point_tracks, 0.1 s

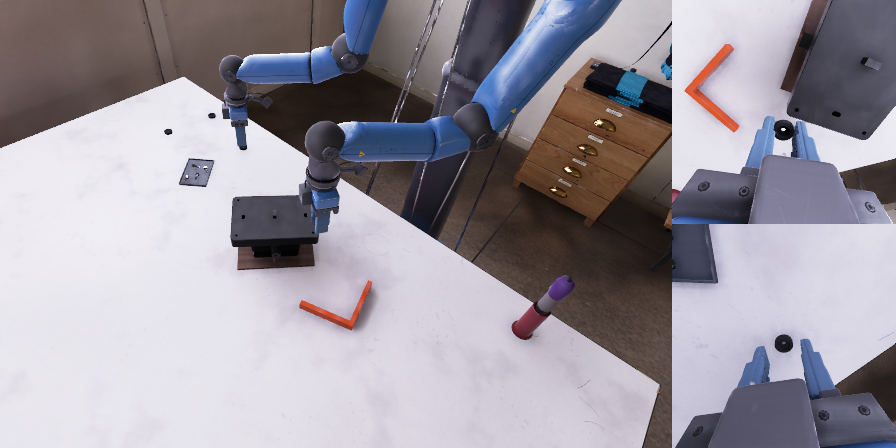R -296 -271 1262, -8 66 75, -21 -75 63, 40. L -37 -4 908, -8 66 75, -28 -73 62, 24. Base. Camera 835, 9 -66 -75
0: (236.5, 102.6, 1.172)
1: (240.9, 142.3, 1.243)
2: (239.8, 130.6, 1.281)
10: (321.4, 182.2, 0.819)
11: (316.1, 214.4, 0.922)
12: (321.1, 228.7, 0.895)
base: (0.000, 0.000, 0.000)

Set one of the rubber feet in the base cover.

0: (236.5, 102.5, 1.172)
1: (240.9, 142.3, 1.243)
2: (239.8, 130.6, 1.281)
10: (315.3, 178.3, 0.825)
11: (311.9, 214.1, 0.922)
12: (313.9, 220.7, 0.909)
